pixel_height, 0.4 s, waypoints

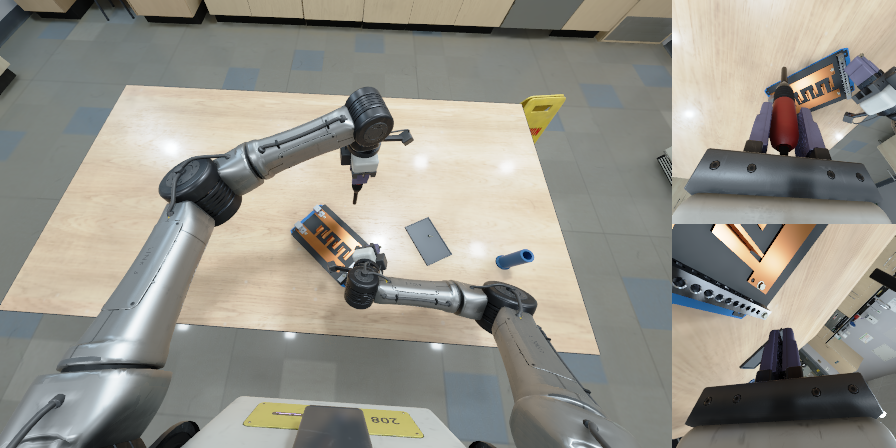R 110 653 172, 30 65 70, -35 -60 72, 3. L 57 479 323, 0 100 0, 10 0 -100, 29. Base. Camera 734, 0 93 36, 100 0 0

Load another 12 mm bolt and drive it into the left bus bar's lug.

R358228072498465446497 L358172257500500500471 B500500500
